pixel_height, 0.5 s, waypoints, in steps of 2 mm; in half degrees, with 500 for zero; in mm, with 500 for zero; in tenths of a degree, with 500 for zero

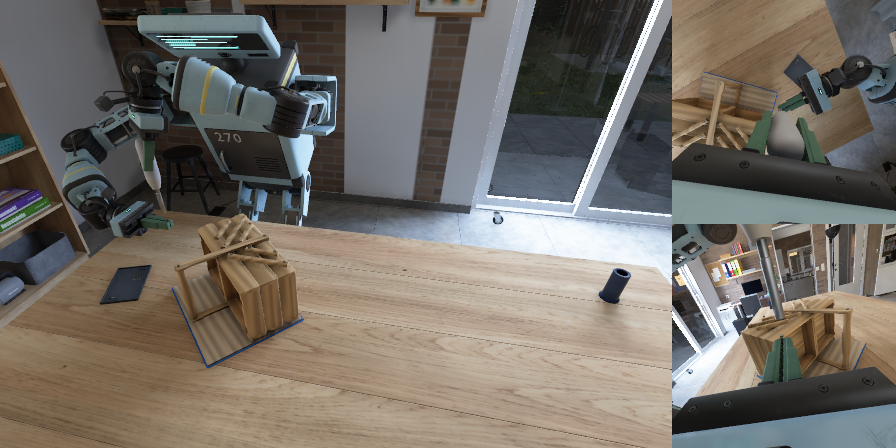R -450 520 806, 98 4 -22, -22 -1 -98, 2. L -449 342 797, -20 97 -15, -61 0 80, 33. Base. Camera 1468, 0 54 84, 100 0 0

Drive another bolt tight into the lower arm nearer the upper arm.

R166223474500500499502 L147163561500500500467 B500500500
